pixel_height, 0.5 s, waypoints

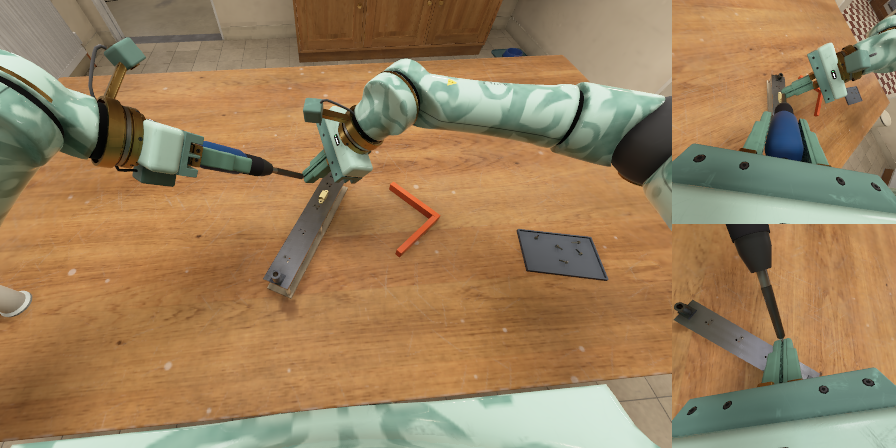R -46 388 357, -61 79 7, -28 -31 91, 2. L -147 290 293, 60 68 41, 75 -31 -58, 37. Base. Camera 515, 0 84 54, 100 0 0

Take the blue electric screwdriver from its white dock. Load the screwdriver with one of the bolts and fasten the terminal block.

R309174129500500501499 L232160225461454473490 B500500500
